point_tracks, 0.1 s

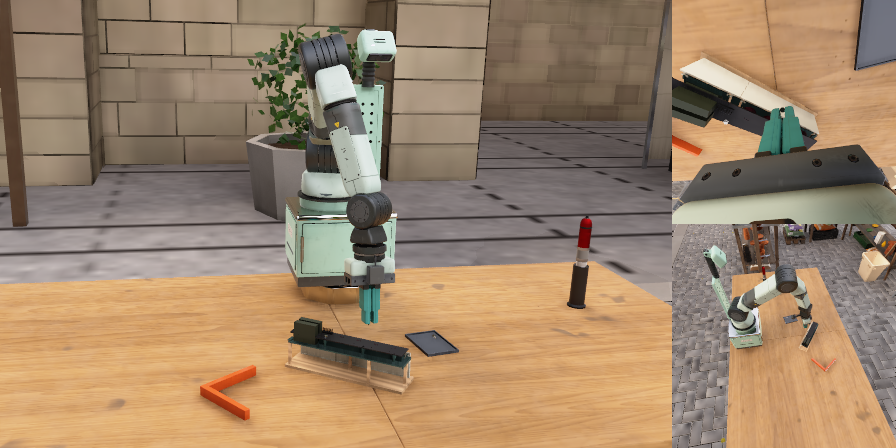R 70 192 1527, 1 99 14, 95 -5 29, 6. Camera 693, 3 -96 -26
0: (368.5, 258.7, 1.510)
1: (362.7, 316.2, 1.523)
2: (374.6, 315.1, 1.531)

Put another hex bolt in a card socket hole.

0: (367.6, 260.0, 1.478)
1: (361.0, 316.3, 1.506)
2: (370.6, 315.9, 1.510)
